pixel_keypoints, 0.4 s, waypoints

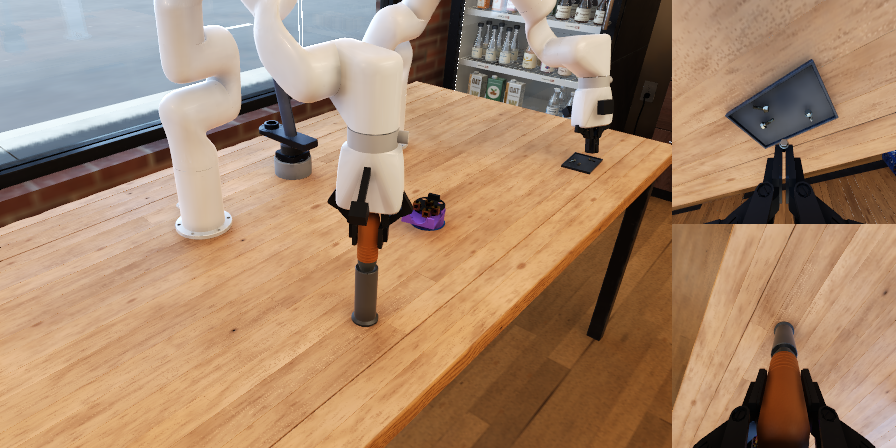R 53 10 885, -1 86 51, -97 -12 20, 34. L 696 -218 1492, 10 96 27, 95 -17 27, 3. Camera 645, 0 -86 -51

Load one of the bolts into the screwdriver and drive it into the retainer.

R535380481539486487527483479 L742310489742378479737378484
